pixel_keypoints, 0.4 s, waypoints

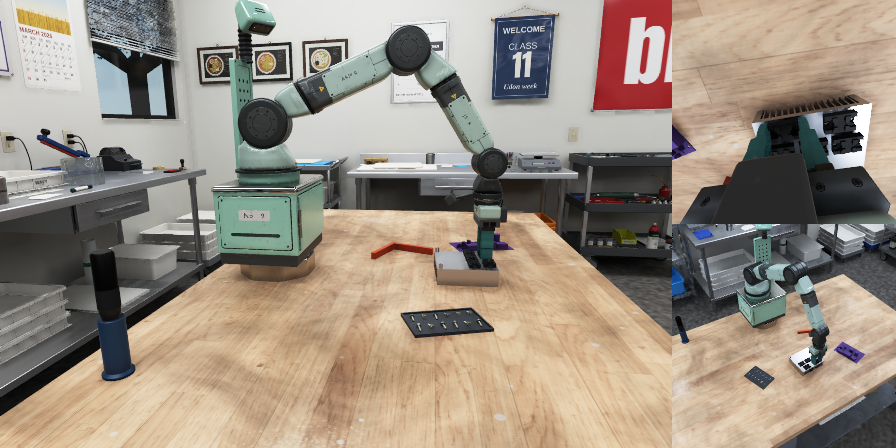R 374 69 1116, 3 98 22, -16 22 -96, 38. Camera 372, -2 -98 -22

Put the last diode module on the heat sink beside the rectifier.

R649470501645534506648545493
